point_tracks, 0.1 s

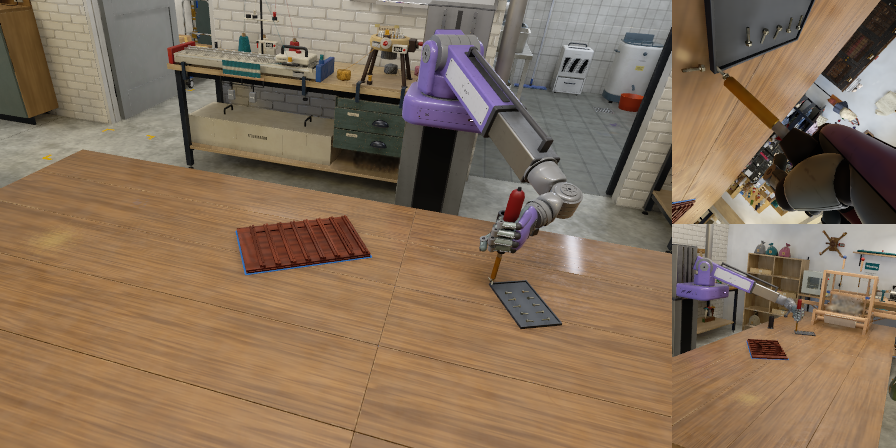R 313 27 1017, -99 -3 16, -13 68 -72, 0, tips 35 65 102, 19 34 78, 5 29 74, -8 26 68, -20 28 66. Base. Camera 663, 5 -85 -52
0: (532.6, 236.8, 0.998)
1: (475.3, 231.9, 1.024)
2: (476.1, 238.2, 1.010)
3: (0.035, 0.065, 0.102)
4: (0.019, 0.034, 0.078)
5: (0.005, 0.029, 0.074)
6: (-0.008, 0.026, 0.068)
7: (-0.020, 0.028, 0.066)
base: (0.000, 0.000, 0.000)

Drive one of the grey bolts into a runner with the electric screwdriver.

0: (531.2, 236.5, 0.996)
1: (473.7, 231.8, 1.022)
2: (474.5, 238.1, 1.008)
3: (0.034, 0.067, 0.101)
4: (0.019, 0.033, 0.076)
6: (-0.008, 0.027, 0.067)
7: (-0.018, 0.029, 0.053)
